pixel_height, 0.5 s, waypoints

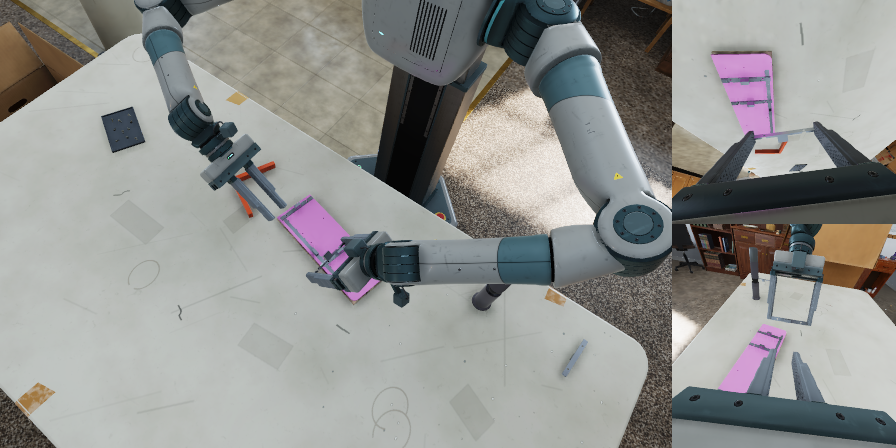R -113 866 497, 64 59 -48, -60 -1 -80, 30. L 13 905 393, -48 80 37, -65 -4 -76, 107. Base. Camera 1056, 3 88 47, 100 -3 0

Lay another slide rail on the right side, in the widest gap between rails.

R273208191500500500500 L295232162509494504489 B500500500
